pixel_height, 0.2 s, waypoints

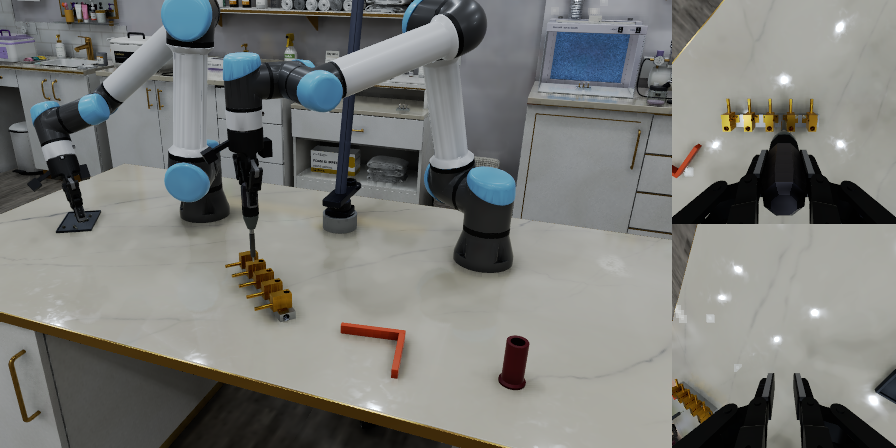R -677 580 1422, 32 87 -36, -44 48 76, 21. L -189 442 1197, 0 100 0, -45 0 90, 34. Camera 674, 0 39 92, 100 -1 0

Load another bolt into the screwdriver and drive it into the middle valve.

R077206094506492517500 L249197223500500499466
